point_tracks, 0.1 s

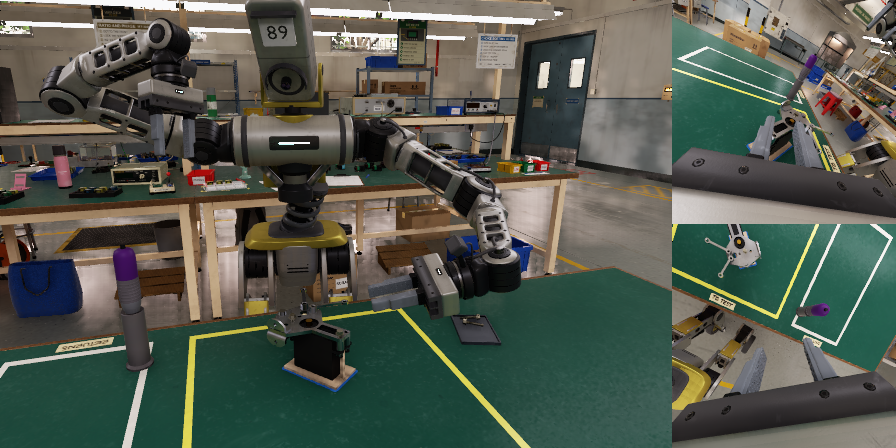R -307 -140 833, 4 100 4, -58 5 -81, 52. L 68 121 725, -98 22 2, -9 -49 87, 26. Base. Camera 1234, -1 -96 -28
0: (170.4, 85.8, 0.828)
1: (189.8, 151.1, 0.862)
2: (156.4, 148.0, 0.803)
10: (447.2, 280.5, 0.724)
11: (373.9, 287.6, 0.746)
12: (378.9, 305.3, 0.705)
base: (0.000, 0.000, 0.000)

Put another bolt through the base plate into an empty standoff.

0: (170.4, 85.8, 0.828)
1: (189.8, 151.0, 0.862)
2: (156.4, 147.9, 0.803)
10: (459.6, 265.6, 0.733)
11: (386.9, 274.5, 0.757)
12: (394.5, 297.5, 0.721)
